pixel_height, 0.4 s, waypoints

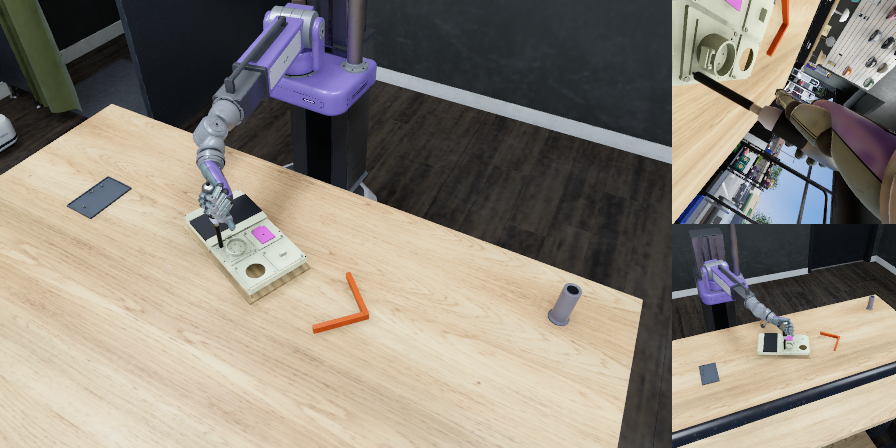R -293 834 836, -49 29 -82, 87 6 -50, 0, tips 65 95 79, 21 44 87, 5 36 82, -11 35 78, -27 40 74. Base. Camera 1021, 1 71 71, 100 -1 0

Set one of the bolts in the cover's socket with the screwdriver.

R199220187500500500500t499500501i500499496m500499495r500500497l500499498 B500499500
